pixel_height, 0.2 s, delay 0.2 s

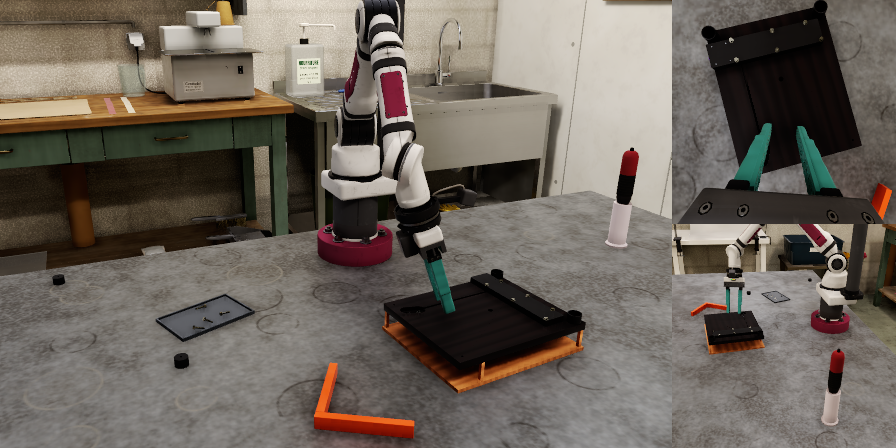R 174 453 897, 31 95 4, 13 0 -99, 36. Camera 537, 0 34 94, 100 0 0

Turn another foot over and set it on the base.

R392316077499515520504
